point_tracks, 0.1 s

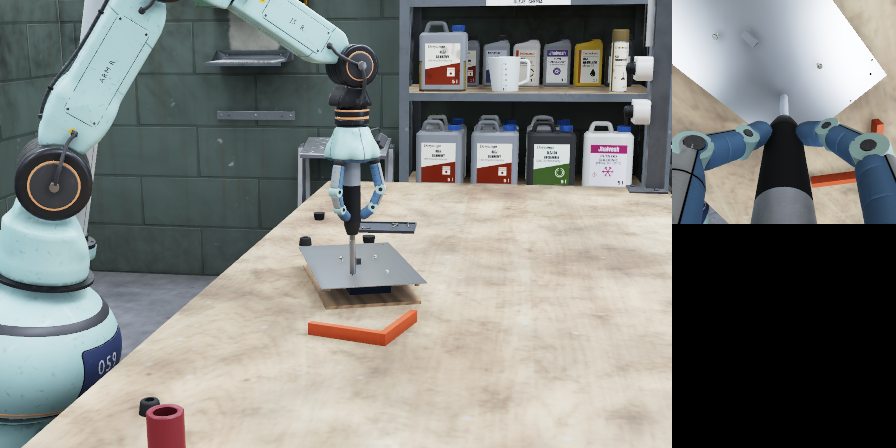R 29 -22 1659, 1 98 18, 41 16 -90, 23, tips 0 -19 146, 16 10 146, -18 11 146. Base. Camera 1244, -1 -98 -21
0: (351.1, 141.7, 1.637)
1: (346.3, 208.4, 1.679)
2: (356.9, 212.2, 1.640)
3: (0.000, -0.019, 0.146)
4: (0.016, 0.010, 0.146)
5: (-0.018, 0.011, 0.146)
base: (0.000, 0.000, 0.000)

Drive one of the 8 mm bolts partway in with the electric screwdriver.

0: (351.4, 143.6, 1.638)
1: (348.2, 210.8, 1.674)
2: (355.3, 213.4, 1.648)
3: (-0.002, 0.007, 0.131)
4: (-0.015, -0.009, 0.121)
5: (0.016, -0.011, 0.119)
